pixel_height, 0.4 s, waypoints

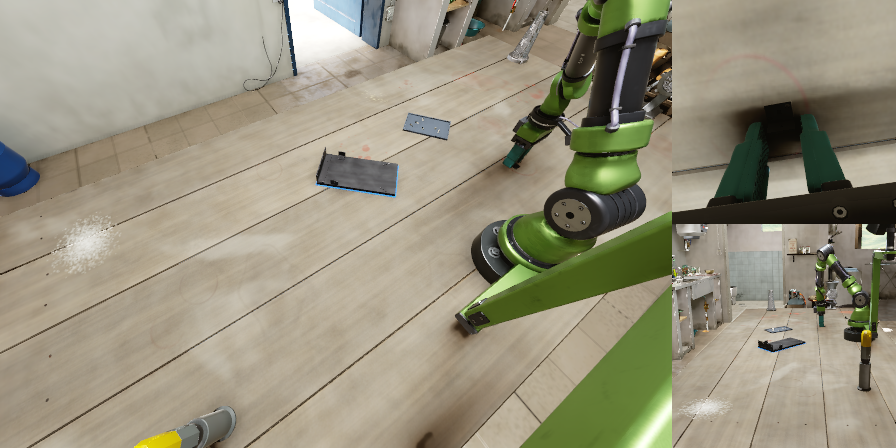R 533 517 540, 3 100 -4, -83 0 -55, 30. Camera 531, 0 85 52, 100 0 0

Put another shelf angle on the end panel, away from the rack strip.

R512159014500500500489
